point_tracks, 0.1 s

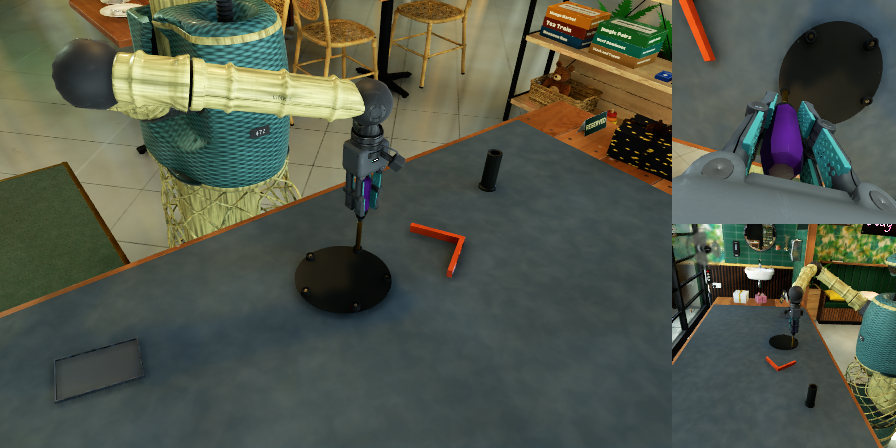R 56 -50 1171, -3 77 64, -76 40 -51, 28. Camera 830, 3 -79 -61
0: (364.7, 151.9, 1.094)
1: (369.2, 195.5, 1.183)
2: (352.7, 203.8, 1.159)

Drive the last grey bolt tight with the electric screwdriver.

0: (372.4, 157.7, 1.078)
1: (368.4, 200.8, 1.167)
2: (361.3, 204.5, 1.156)
